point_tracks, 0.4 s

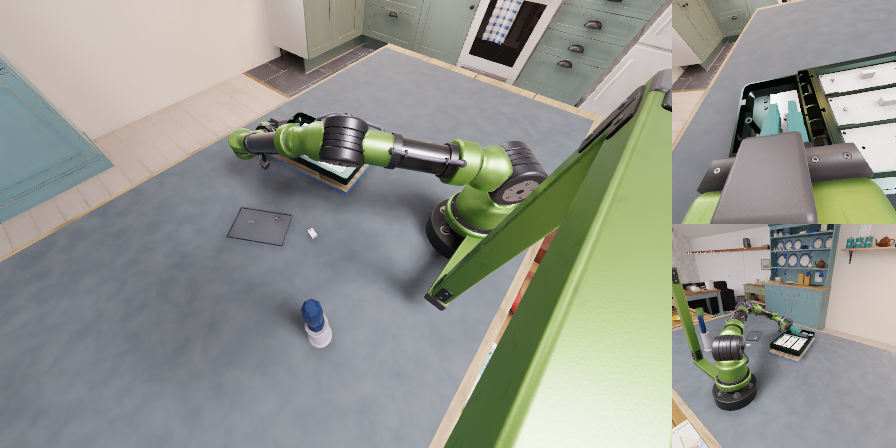R -115 -295 749, 51 -45 73, 84 46 -30, 13. Camera 533, 0 -55 -84
0: (271.2, 135.9, 0.661)
1: (294.0, 126.9, 0.754)
2: (302.4, 130.5, 0.744)

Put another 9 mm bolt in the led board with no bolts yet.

0: (271.2, 139.7, 0.668)
1: (294.0, 127.9, 0.755)
2: (302.4, 131.5, 0.745)
